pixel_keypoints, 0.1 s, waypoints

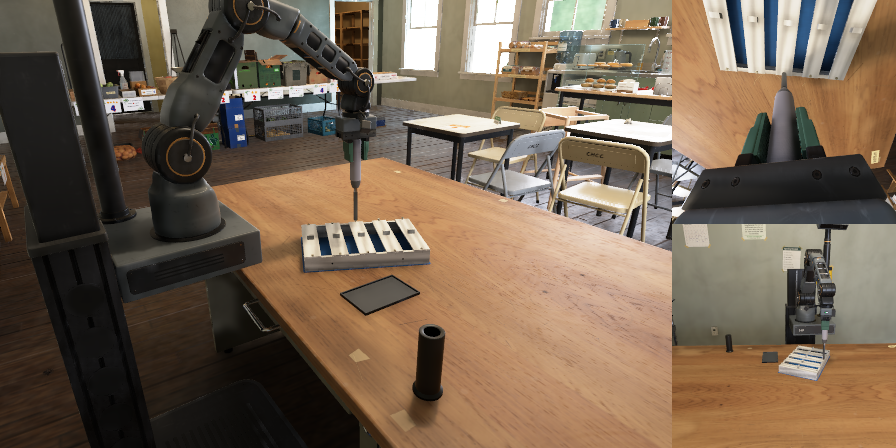R 53 -184 1179, 2 92 39, -93 16 -33, 30. Base. Camera 514, -2 -92 -38

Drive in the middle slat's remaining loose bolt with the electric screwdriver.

R519329501522397497515398505 B500500500
